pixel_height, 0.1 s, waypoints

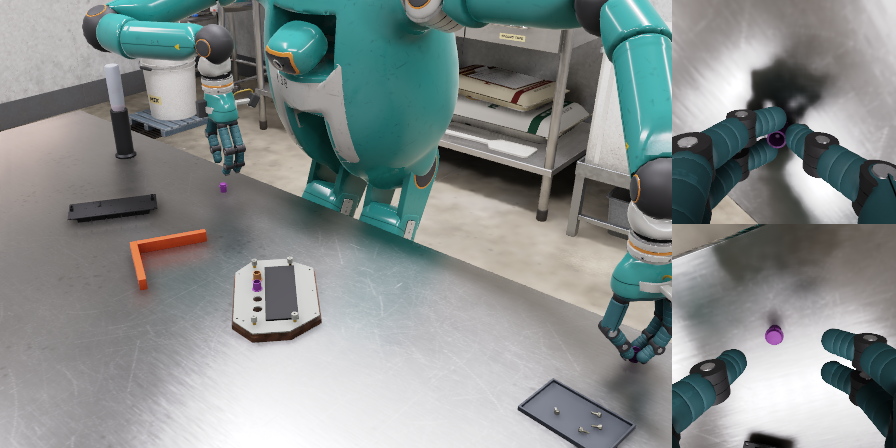R -229 538 1289, 0 100 1, 55 1 -83, 47, tips 0 -33 145, 12 31 147, -12 31 147. L 391 580 735, 4 100 0, -99 4 -15, 1, tips 0 9 145, 12 -7 147, -12 -11 146. Base. Camera 608, 0 47 88, 100 1 0

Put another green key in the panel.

R223160070500500500499t500500500i500500501m500500501 L620321066500500500499t500497499i500502499m500504498
